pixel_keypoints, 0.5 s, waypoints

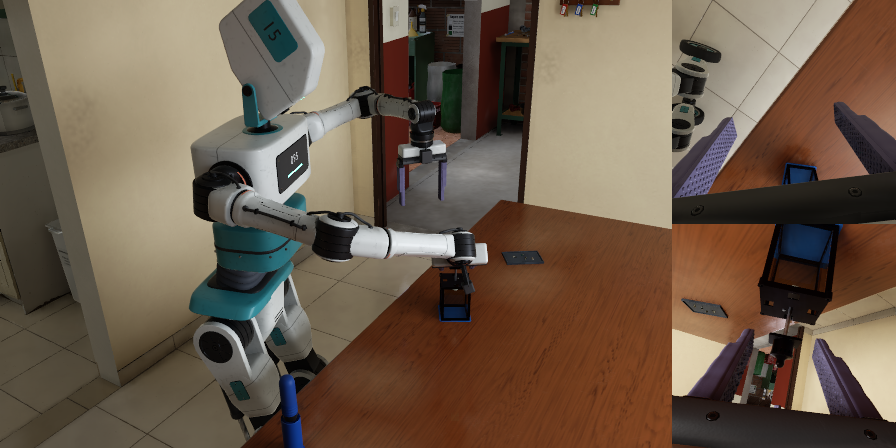R 313 106 1622, 15 21 97, -99 7 13, 66. L 253 -76 1840, 5 91 41, 98 -14 17, 109. Base. Camera 1700, -5 -91 -41

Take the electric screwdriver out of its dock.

R613547452628556456594560456 L584403500 B500500500
